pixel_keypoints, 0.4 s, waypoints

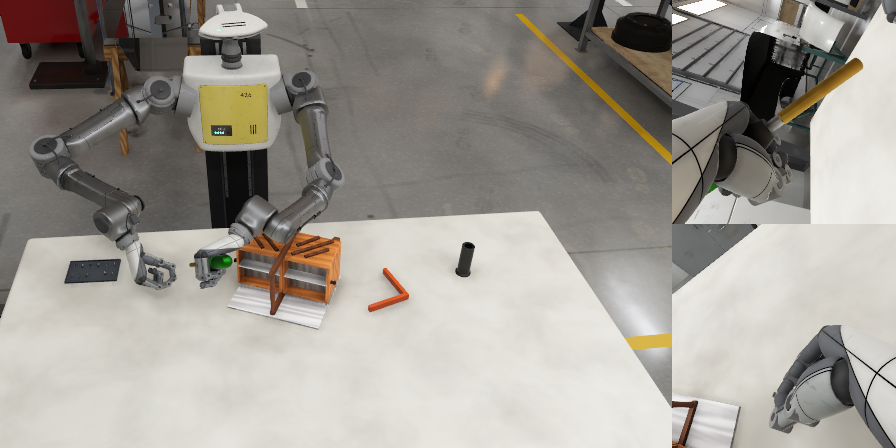R -450 149 1819, 85 32 42, -18 92 -35, 0, tips 19 46 123, 19 57 124, 7 47 74, -11 44 66. L -315 164 1615, -7 99 -10, 85 11 51, 0, tips 22 -64 116, 21 -41 73, 5 -40 74, -10 -36 67. Base. Camera 1333, 5 -80 -60

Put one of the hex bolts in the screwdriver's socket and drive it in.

R304553510347574496344583496t500503499i500498499m500500500r500500499 L382523482381596481373595481t502492494i500493486m500491488r499489492 B500500500
